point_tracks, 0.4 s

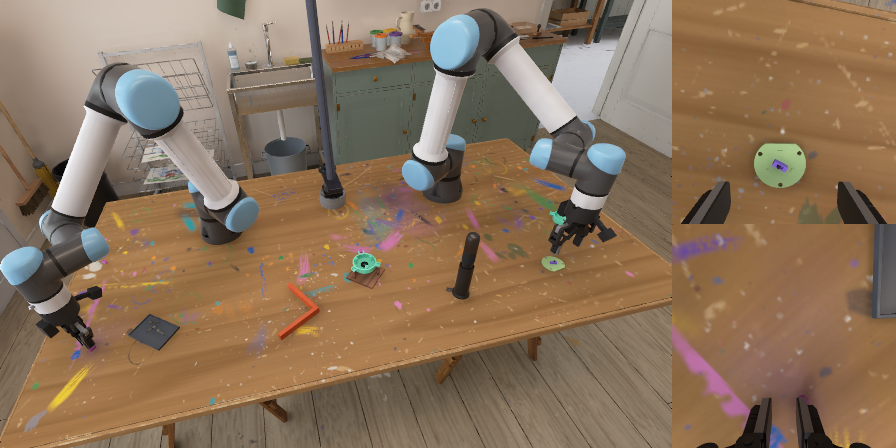R -659 301 988, 6 78 62, 88 26 -41, 19. L 649 59 1061, 5 78 62, -92 27 -27, 76. Camera 853, -6 -77 -63
0: (59.4, 308.9, 0.913)
1: (78.7, 335.3, 0.996)
2: (87.7, 340.9, 0.980)
10: (581.2, 209.7, 0.986)
11: (552.7, 248.9, 1.048)
12: (578.7, 239.1, 1.074)

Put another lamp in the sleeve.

0: (60.4, 310.7, 0.911)
1: (79.8, 336.8, 0.994)
2: (88.7, 342.5, 0.979)
